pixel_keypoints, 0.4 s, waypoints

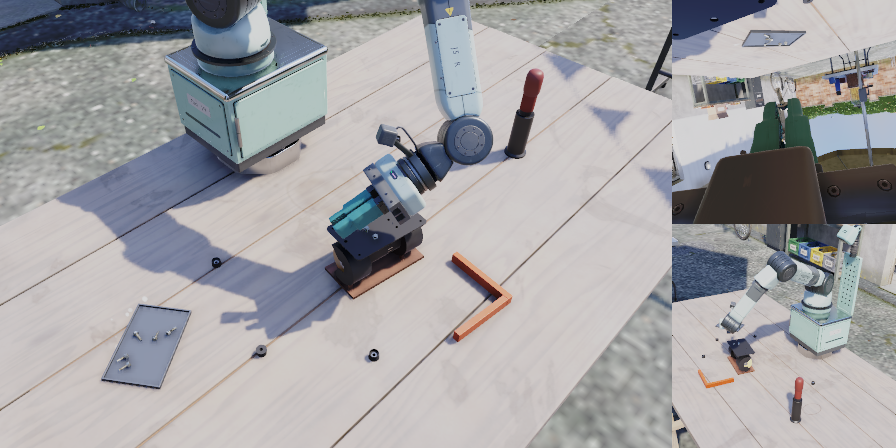R 9 1 889, -82 57 12, 36 66 -66, 8. Camera 814, -1 -71 -71

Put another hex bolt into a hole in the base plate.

R607422606547473558555484566
